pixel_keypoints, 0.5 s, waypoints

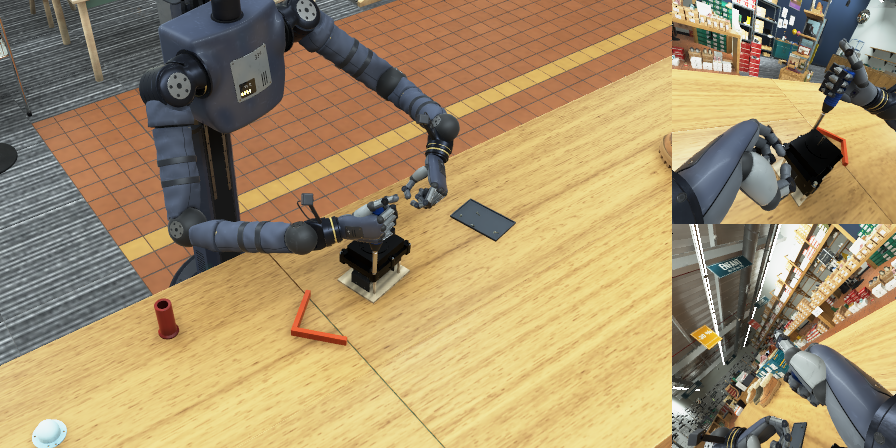R 127 -53 1749, 66 -56 50, 73 34 -59, 0, tips 67 94 79, 22 39 76, 5 36 74, -11 34 72, -28 42 75. L 177 -51 1924, -70 70 15, -45 -59 67, 4, tips 18 -33 107, 18 -61 108, 6 -43 74, -10 -40 66, -21 -39 60. Base. Camera 1415, -1 -74 -67

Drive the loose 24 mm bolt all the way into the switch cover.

R521500491552451491559455491t497502500i501500494m500502493r500501494l500500497 L605417500569466499573472501t500500500i500500500m500500500r500500500l500500499 B500500500
